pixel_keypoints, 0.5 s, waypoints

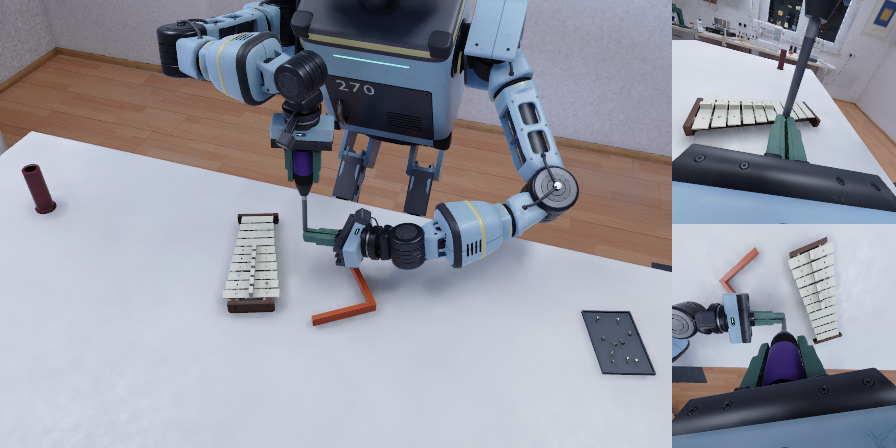R -62 -95 1195, -1 75 66, -100 -6 4, 38. L -54 24 1297, -93 -10 35, 33 -63 70, 2. Base. Camera 965, 0 -75 -67

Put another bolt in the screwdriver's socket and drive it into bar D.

R465343498472423499461423498 L528523500474510497471517501
